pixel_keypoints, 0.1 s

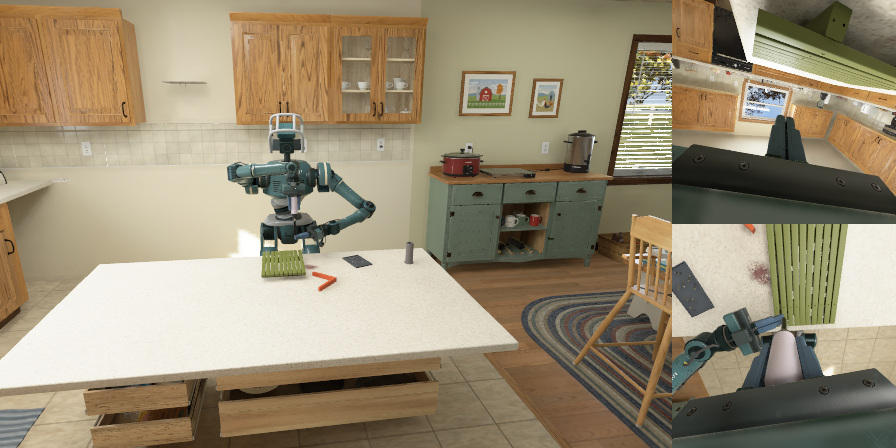R -211 -81 2118, 0 96 28, -95 9 -30, 33. L -202 69 2166, -91 23 -34, 39 26 -88, 1. Base. Camera 1568, 0 -96 -29

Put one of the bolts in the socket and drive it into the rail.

R457440500460474498456474502 L482510500461518502460517498
